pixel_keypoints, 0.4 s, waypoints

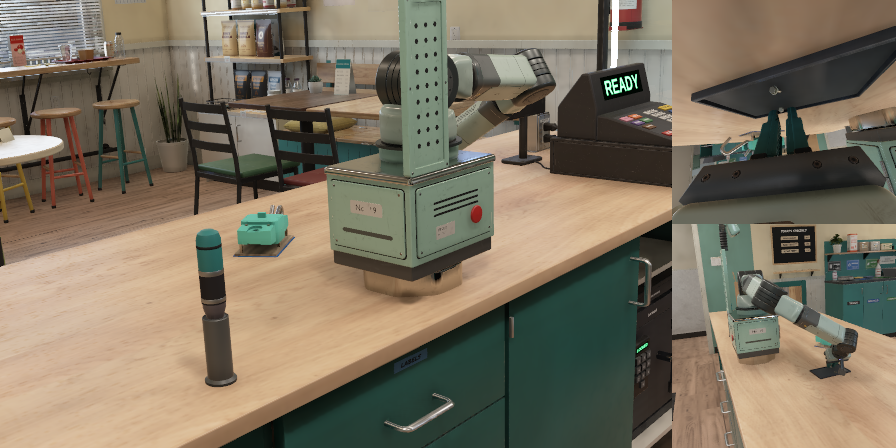R 149 -15 2087, -53 80 -29, 65 16 -74, 13. Camera 552, -5 -97 -26

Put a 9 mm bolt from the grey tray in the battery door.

R586431501556489501566492501
